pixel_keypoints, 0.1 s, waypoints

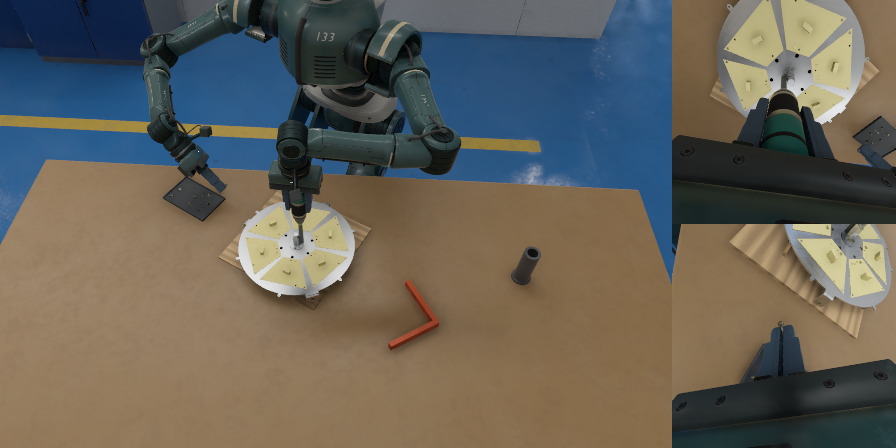R -311 -101 1475, 65 69 32, 9 34 -94, 2. L -87 -43 1268, 0 61 80, -99 -12 10, 36. Base. Camera 1173, 0 -61 -80

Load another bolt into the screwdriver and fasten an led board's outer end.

R357394508393438494391440499 L459420502453471502471474503 B500500500
